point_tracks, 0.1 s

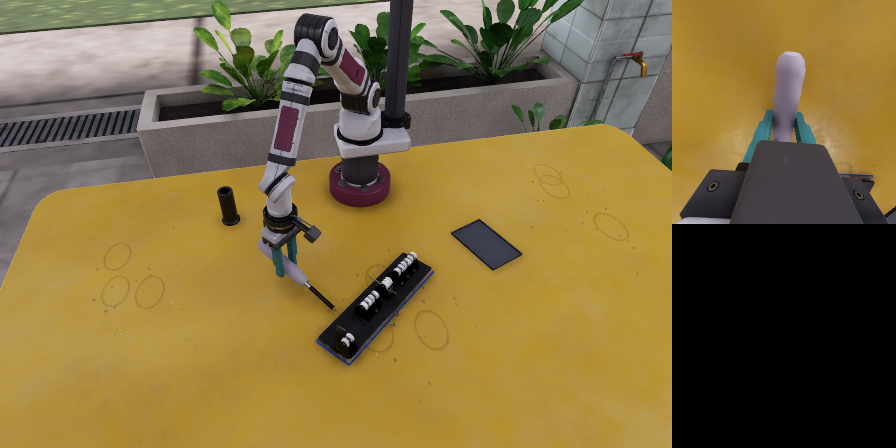R -111 95 1093, 0 71 71, 64 -54 54, 29. Camera 860, -2 -73 -68
0: (281.2, 228.1, 1.008)
1: (277.8, 272.0, 1.079)
2: (293.0, 259.0, 1.106)

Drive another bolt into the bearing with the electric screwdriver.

0: (280.6, 227.1, 1.008)
1: (281.7, 267.0, 1.087)
2: (287.9, 261.7, 1.098)
